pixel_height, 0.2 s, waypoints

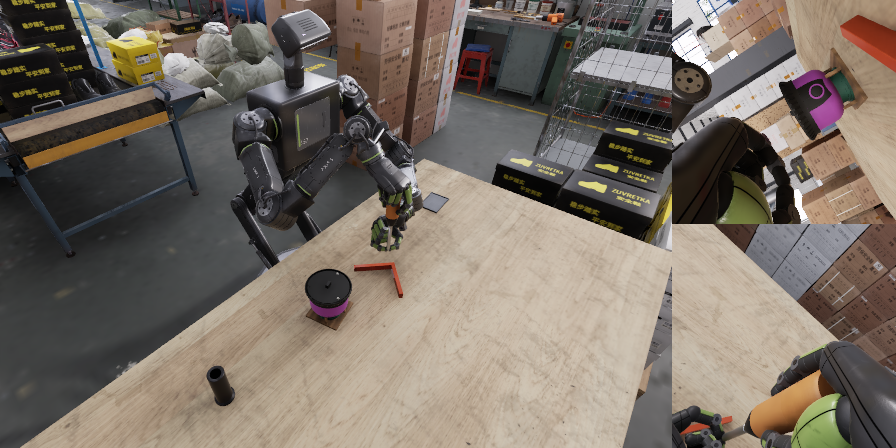R 146 584 776, 2 100 0, 82 -2 -58, 28, tips 15 24 124, 24 67 125, 6 67 125, -10 43 56, -21 41 51. L 143 743 772, 4 14 -99, 100 3 5, 0, tips 18 -39 106, 20 -52 108, 6 -45 64, -10 -42 58, -22 -42 52. Base. Camera 884, -1 64 77, 100 1 0

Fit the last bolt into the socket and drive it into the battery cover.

R392204303500500500485t502521494i498489497m500490497r500500500l501499501 L386250142t500497498i500504497m500500500r500500500l501501500 B500500500
